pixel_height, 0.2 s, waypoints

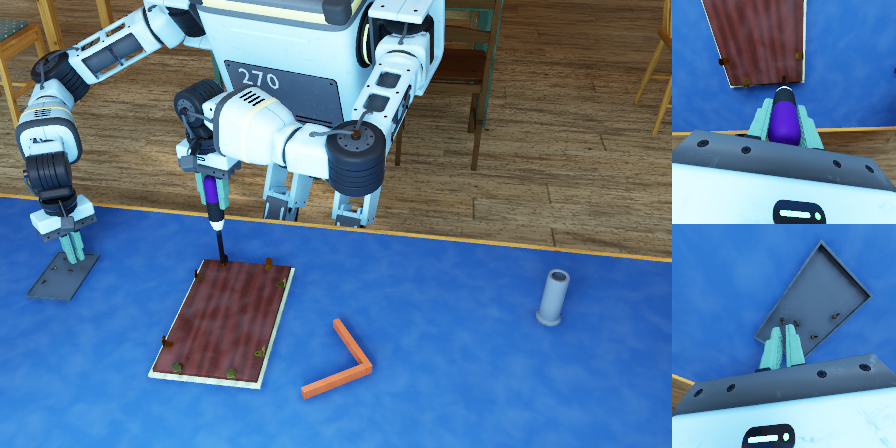R -552 842 1055, 0 100 -1, -73 0 -68, 7. L -240 696 1047, 1 100 2, -91 0 42, 32. Base. Camera 878, 0 59 81, 100 0 0

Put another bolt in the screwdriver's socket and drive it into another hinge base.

R075254036500500500501 L214199181500499501468 B500500500
